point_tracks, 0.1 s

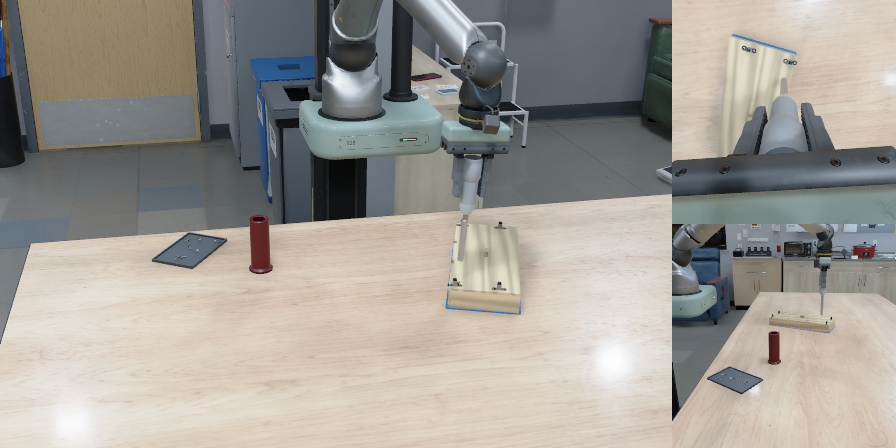R 238 -62 1551, -6 93 37, -98 2 -19, 35. Base. Camera 771, 0 -92 -39
0: (476.0, 123.4, 1.507)
1: (482.8, 188.4, 1.556)
2: (453.3, 188.7, 1.546)
base: (0.000, 0.000, 0.000)

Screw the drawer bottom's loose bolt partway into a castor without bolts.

0: (471.7, 120.9, 1.521)
1: (476.7, 184.6, 1.573)
2: (454.1, 186.5, 1.559)
